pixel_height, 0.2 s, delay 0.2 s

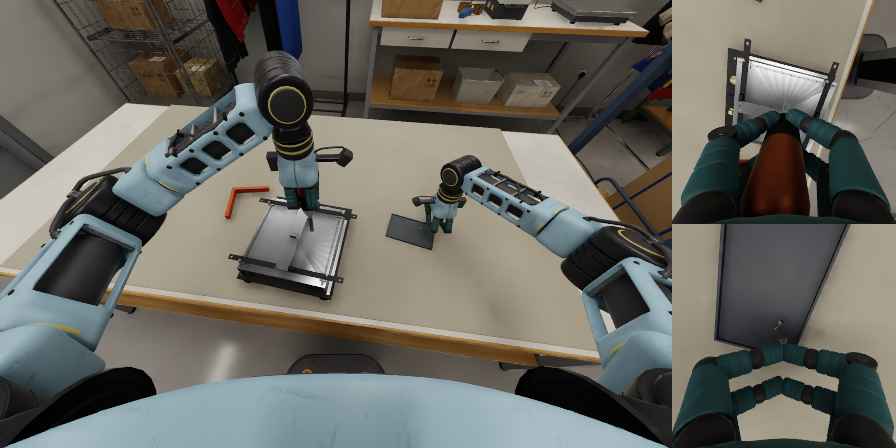R 313 594 410, 6 100 0, 4 0 100, 0, tips 19 -5 109, 19 5 108, -19 4 107, -19 -6 109. L -62 356 306, 2 100 5, 0 5 -100, 5, tips 22 9 128, 19 -11 129, -19 -2 129, -19 8 130. Base. Head 0 55. Camera 620, 0 82 57, 100 0 0

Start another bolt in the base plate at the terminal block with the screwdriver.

R431228011501500505500t500507495i500492494m500493495r500510492 L305199266500500500496t497486492i500527483m500526481r500469479 B500500500
